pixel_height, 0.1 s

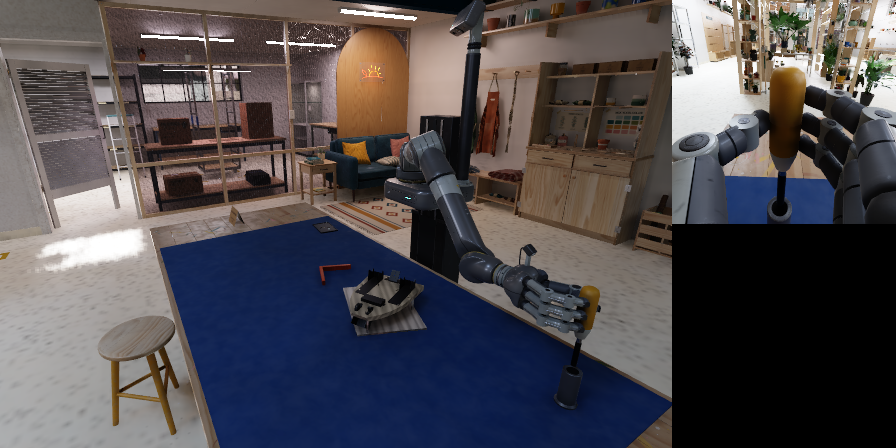R 521 445 686, 50 -2 -87, -87 0 -50, 28, tips 0 -25 174, 30 26 178, 0 26 178, -30 26 178. Base. Camera 690, -1 33 94, 100 2 0

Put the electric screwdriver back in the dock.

R581309244500500500485t500522491i500486496m500489496r500486495 B500500500
